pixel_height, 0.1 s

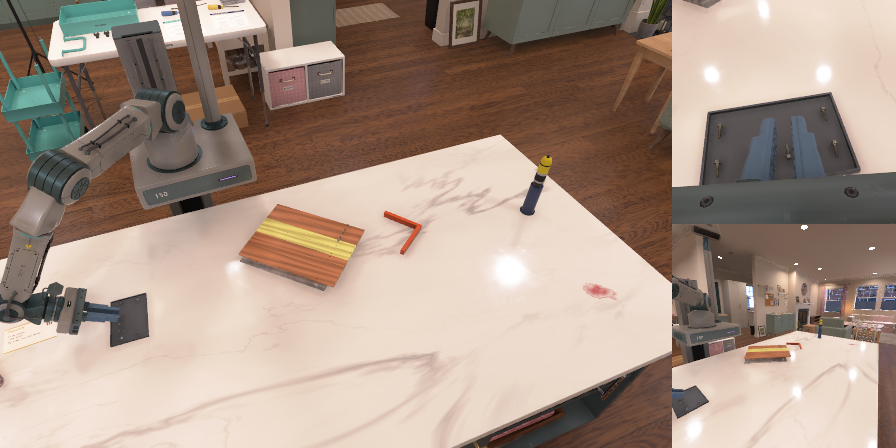R -595 996 675, 84 50 21, 24 1 -97, 12. Base. Camera 1047, -1 70 71, 100 1 0

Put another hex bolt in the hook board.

R114317035500500499500 B500500500
